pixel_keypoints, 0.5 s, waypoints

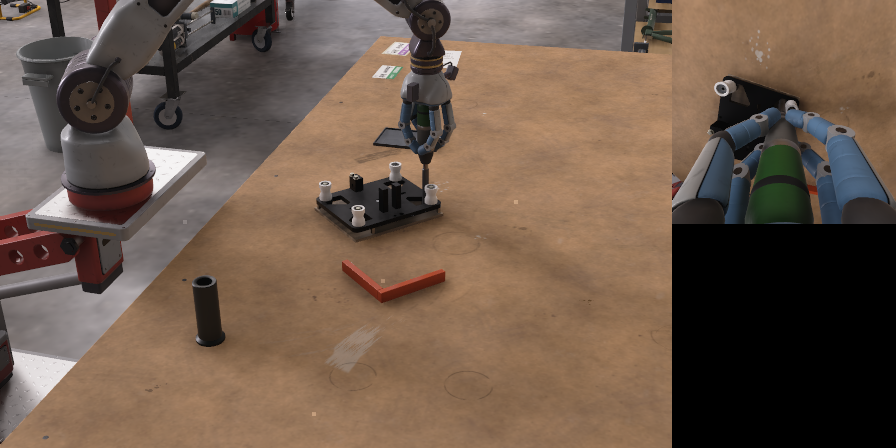R 173 -152 1962, 4 89 46, 76 28 -59, 4, tips 21 -10 144, 18 10 145, -18 3 145, -18 -7 146. Base. Camera 928, -4 -88 -46

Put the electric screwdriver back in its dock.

R587241482583332481591334483t497521488i500467478m500469477r500533477 B500500500
